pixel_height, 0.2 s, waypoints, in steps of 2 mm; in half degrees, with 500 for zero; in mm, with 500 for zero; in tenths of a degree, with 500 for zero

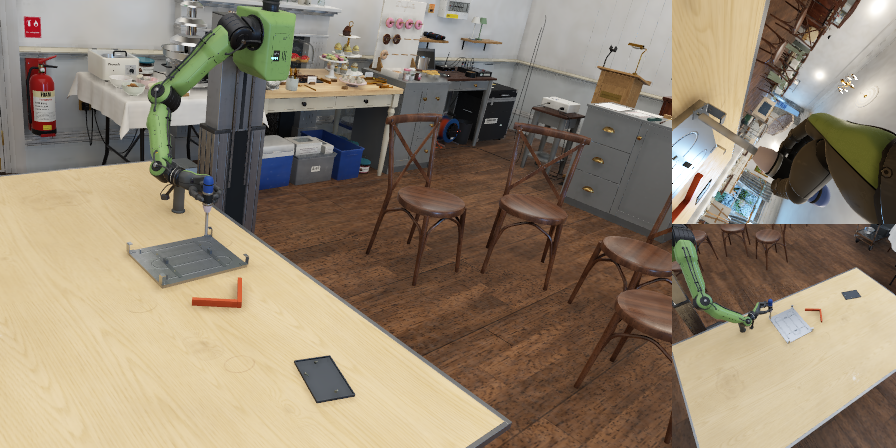R -299 751 1765, 43 6 -90, 90 -3 43, 24, tips 14 27 124, 24 66 125, 6 66 124, -10 43 56. Base. Camera 1657, 6 40 91, 99 -15 0

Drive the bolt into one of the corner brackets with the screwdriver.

R206199451500501501485t503536485i498481493m499481492r500500500 B500500500
